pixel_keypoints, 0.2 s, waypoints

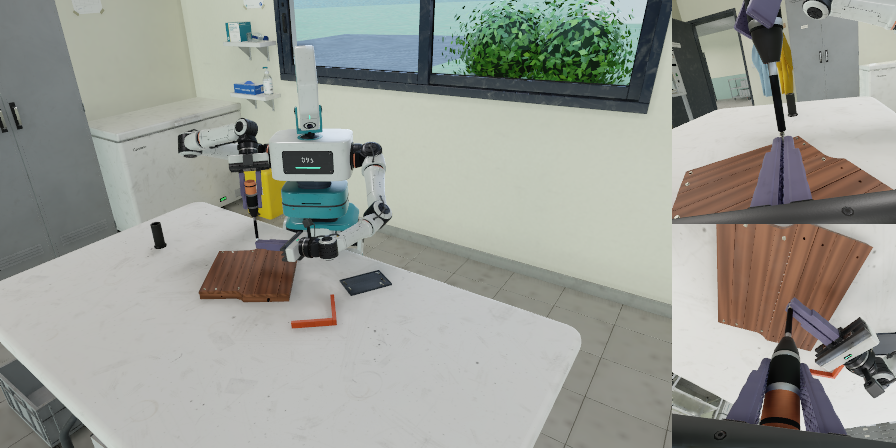R -273 -63 1567, 10 99 -11, 99 -9 9, 36. L -259 69 1637, -91 -4 42, 39 -42 82, 2. Base. Camera 875, -4 -90 -44

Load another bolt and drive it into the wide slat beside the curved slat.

R413419502413473503419472501 L454531500426525502421532497 B500500500
